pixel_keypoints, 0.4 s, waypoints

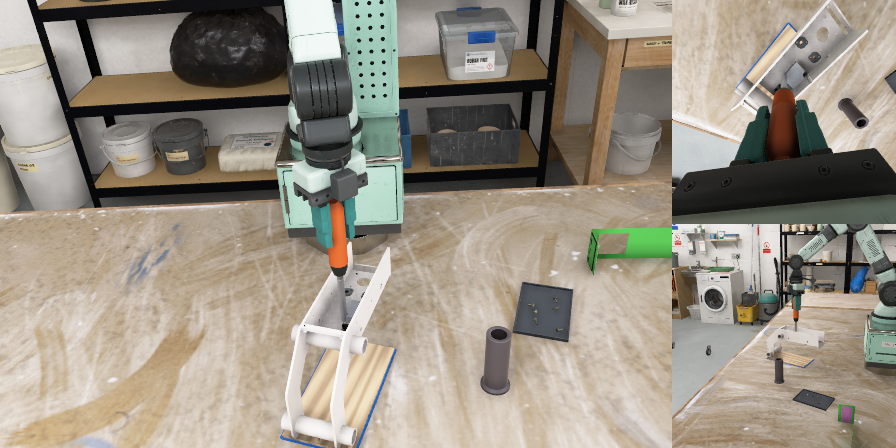R 0 13 955, 8 84 53, 83 -36 43, 29. Camera 1579, -8 -84 -54

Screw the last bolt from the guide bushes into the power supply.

R492407503493518509504511496
